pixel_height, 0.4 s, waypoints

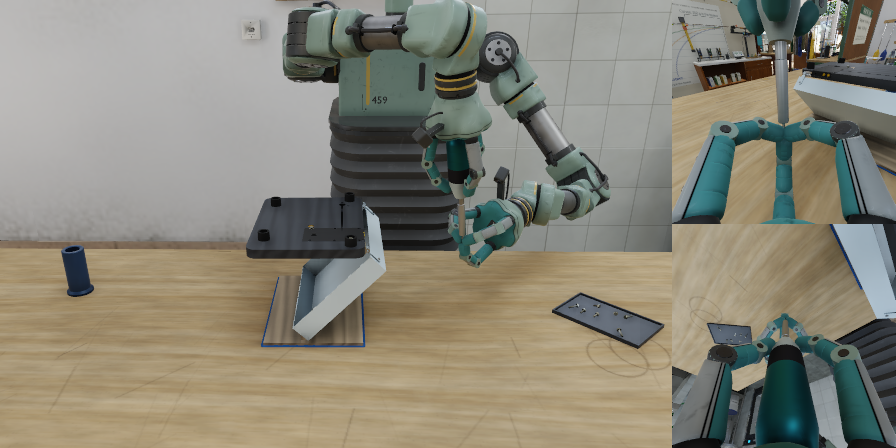R 196 273 854, 16 98 15, -28 -11 95, 23, tips 0 -19 146, 19 11 146, -14 8 146. L 204 381 866, -73 5 -68, -61 -48 63, 0, tips 0 8 132, 7 -4 131, -6 -3 131. Base. Camera 515, 0 37 93, 100 1 0

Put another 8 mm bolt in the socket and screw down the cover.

R462175255500501500485t500525485i468480475m530483475 L460243132500500500500t500496498i495502497m505502497 B500499500
